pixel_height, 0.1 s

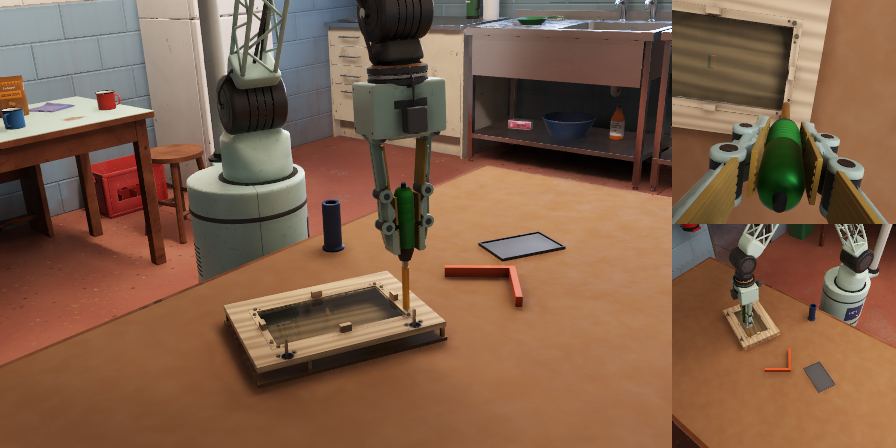R 87 406 1026, 2 100 -7, 93 1 36, 31. Base. Camera 574, -2 35 94, 100 5 0

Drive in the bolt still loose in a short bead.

R404234167500500500489
